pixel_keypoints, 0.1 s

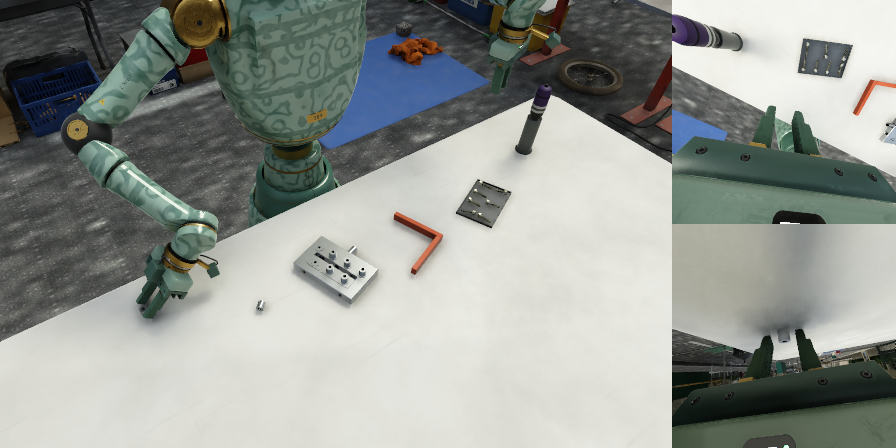R -403 174 1045, -59 76 26, 55 62 -56, 32. L 390 -332 1175, 0 67 74, -63 58 -52, 24. Base. Camera 911, 0 -67 -74

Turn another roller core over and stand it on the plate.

R341559504308608504316634504
